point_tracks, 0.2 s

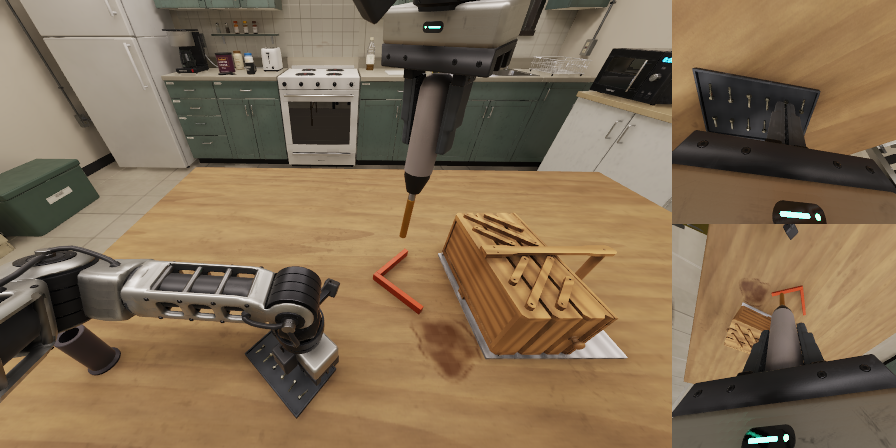R 110 -105 293, 9 72 69, -69 -46 56, 36. L -51 255 435, 0 78 62, 72 43 -55, 2. Base. Camera 485, 0 -78 -62
0: (449.7, 1.6, 0.210)
1: (448.1, 141.9, 0.277)
2: (406.3, 130.1, 0.308)
10: (300.4, 331.4, 0.360)
11: (310.4, 369.7, 0.429)
12: (302.5, 360.6, 0.440)
base: (0.000, 0.000, 0.000)

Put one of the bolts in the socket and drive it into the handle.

0: (450.2, -0.5, 0.209)
1: (444.2, 139.6, 0.279)
2: (409.9, 130.0, 0.305)
10: (300.5, 332.0, 0.359)
11: (310.1, 370.0, 0.428)
12: (302.8, 361.6, 0.439)
